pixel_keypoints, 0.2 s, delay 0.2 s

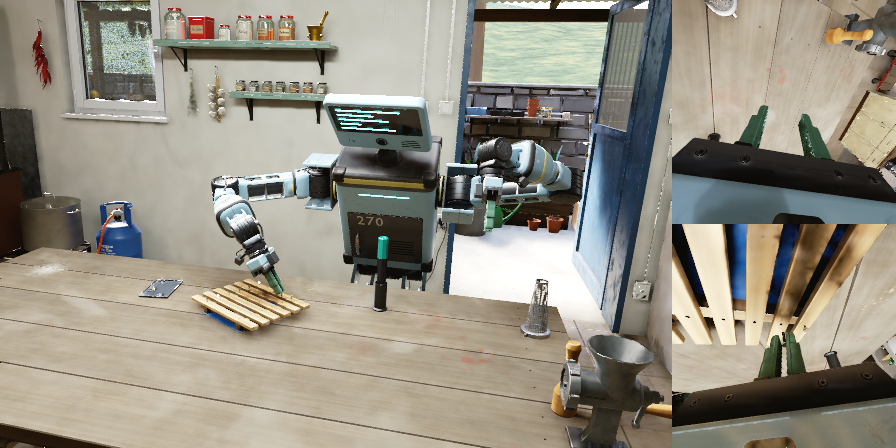R -174 198 1592, 48 87 11, 26 -26 93, 8. L 412 6 1409, -12 98 -16, -21 -18 -96, 44. Base. Camera 691, 3 -96 -26

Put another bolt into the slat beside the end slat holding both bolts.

R423547500442599503444595498 L654437500 B500500500
